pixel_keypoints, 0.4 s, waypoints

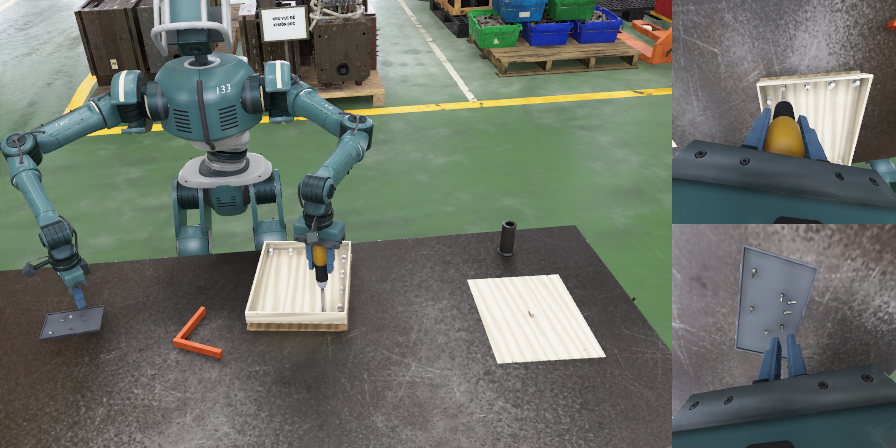R -669 202 1545, 4 84 54, -62 -40 67, 10. L -35 99 1408, 3 84 54, -94 -17 31, 36. Base. Camera 1035, -4 -83 -55

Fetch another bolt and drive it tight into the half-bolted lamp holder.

R232559500247619498242609502 L482499501481560497488563505 B500500500
